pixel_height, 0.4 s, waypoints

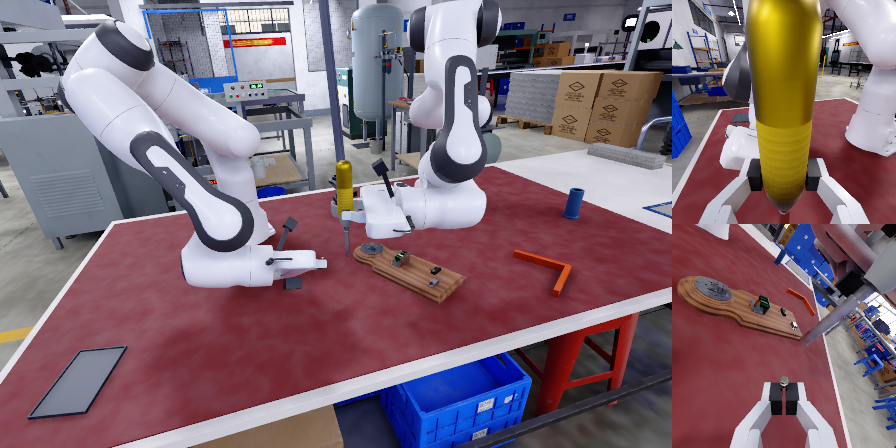R -60 419 648, 94 21 27, 35 -60 -73, 3. L 7 292 658, -100 -4 -1, -1 0 100, 33. Camera 519, -2 44 90, 100 6 0

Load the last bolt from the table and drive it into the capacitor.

R319266095561507498502 L324208234500500500467
